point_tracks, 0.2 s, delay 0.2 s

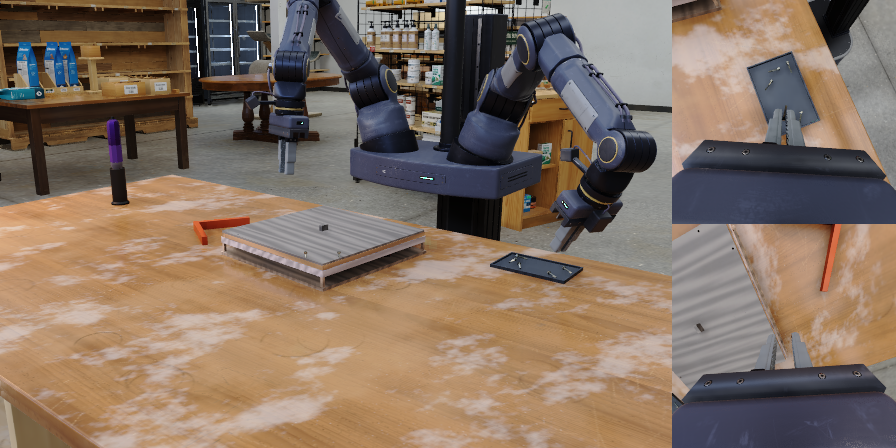R -112 -126 1484, -6 97 21, -50 -22 84, 21. L 415 37 1210, -25 70 67, 91 -7 41, 6. Base. Camera 431, 0 -96 -27
0: (287.9, 113.8, 1.458)
1: (289.4, 168.6, 1.466)
2: (281.5, 166.0, 1.501)
10: (592.7, 196.1, 1.129)
11: (564.7, 242.4, 1.216)
12: (554.0, 243.7, 1.205)
base: (0.000, 0.000, 0.000)

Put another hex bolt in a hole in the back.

0: (273.7, 109.3, 1.538)
1: (275.2, 161.3, 1.547)
2: (271.3, 158.8, 1.585)
10: (549.7, 168.6, 1.149)
11: (521.8, 220.4, 1.223)
12: (512.7, 219.0, 1.216)
